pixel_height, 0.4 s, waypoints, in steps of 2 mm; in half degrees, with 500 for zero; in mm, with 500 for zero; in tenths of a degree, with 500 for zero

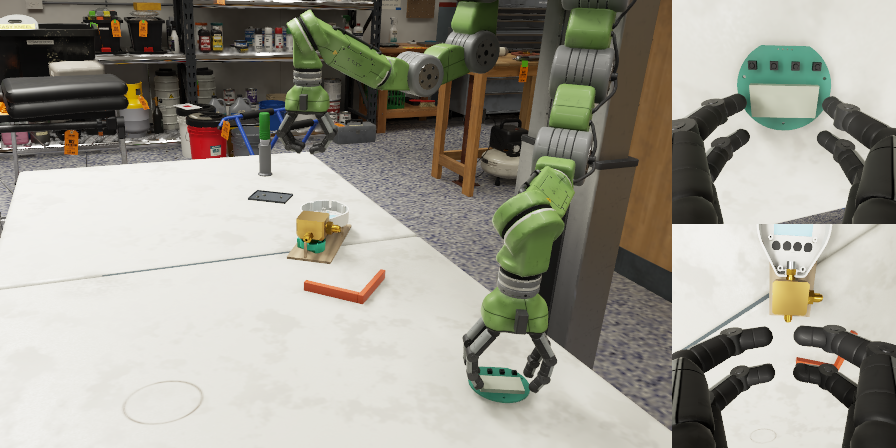R -53 353 1324, 1 100 1, 99 -1 -15, 16, tips 18 -16 130, 18 16 130, -18 15 130, -18 -16 130. L 276 555 797, 0 100 1, 100 0 -5, 67, tips 18 42 147, 18 -41 147, -18 -42 146, -18 41 146. Base. Camera 1355, 1 37 93, 100 -3 0

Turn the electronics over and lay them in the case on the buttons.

R306152501500500500499t500500500i500500500m500500500r500500500 L502381393500500500501t500500500i500499500m500500500r500500500 B500500500
